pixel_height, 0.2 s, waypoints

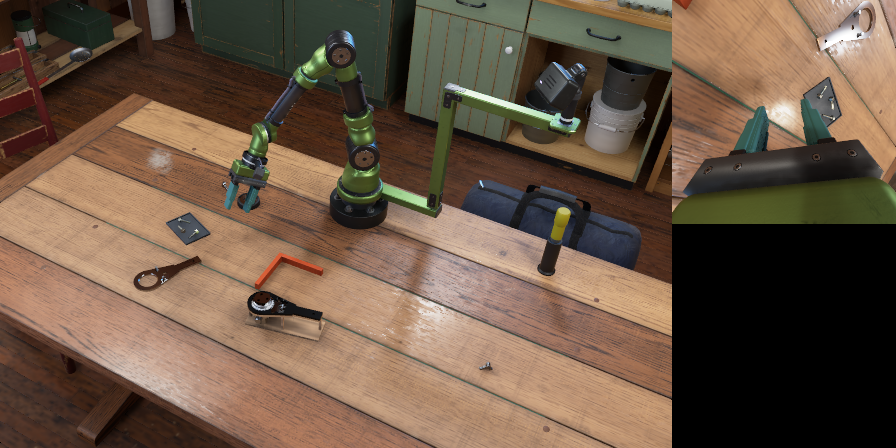R -230 1264 1549, -34 88 -34, -84 -44 -30, 46. Camera 1348, 2 65 76, 100 -3 0

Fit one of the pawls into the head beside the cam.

R233197082486526496500
